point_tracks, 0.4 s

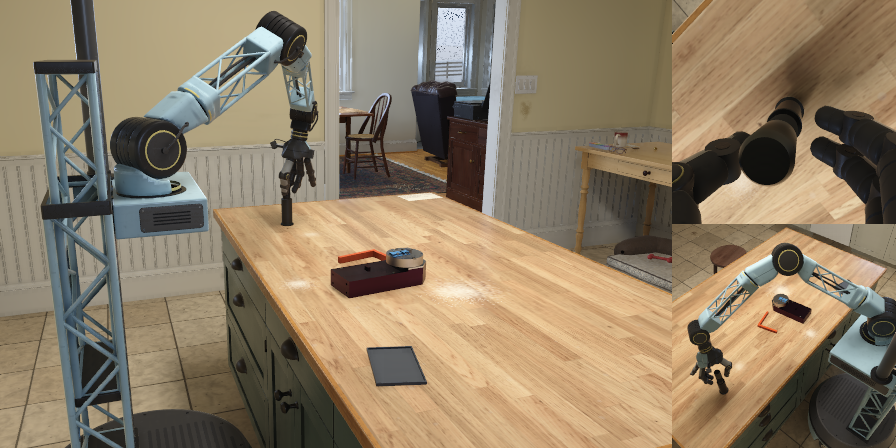R -162 -128 2226, -18 96 23, 39 -15 91, 50, tips 0 -39 176, 30 36 178, 0 35 178, -30 124 158. Camera 1362, 0 -96 -26
0: (295.0, 153.9, 2.198)
1: (284.9, 188.0, 2.194)
2: (293.9, 186.1, 2.258)
3: (0.000, -0.039, 0.176)
4: (0.030, 0.036, 0.178)
5: (0.000, 0.035, 0.178)
6: (-0.030, 0.124, 0.158)

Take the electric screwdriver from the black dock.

0: (292.1, 153.1, 2.193)
1: (284.4, 187.9, 2.193)
2: (293.4, 184.9, 2.256)
3: (0.000, -0.038, 0.175)
6: (-0.030, 0.125, 0.157)
